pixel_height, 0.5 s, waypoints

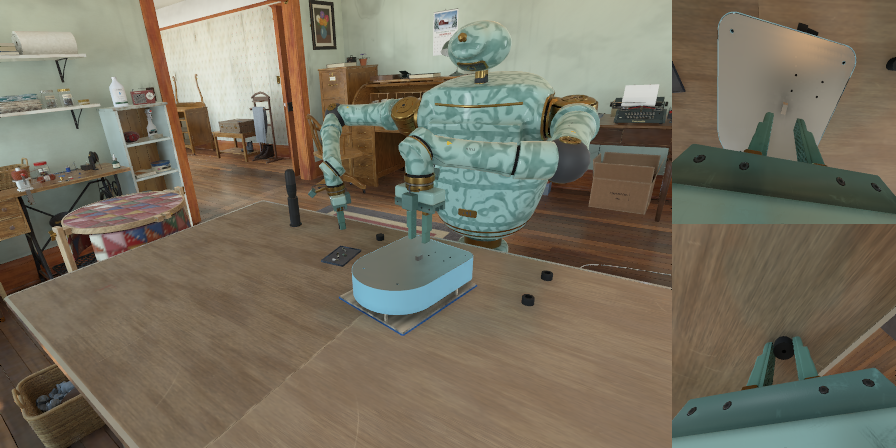R -17 520 1308, 9 100 1, -14 0 99, 26. L 171 384 860, -1 100 0, 65 0 -76, 30. Base. Camera 535, -3 37 93, 100 8 0

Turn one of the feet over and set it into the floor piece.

R341218037500500500474 L418234151
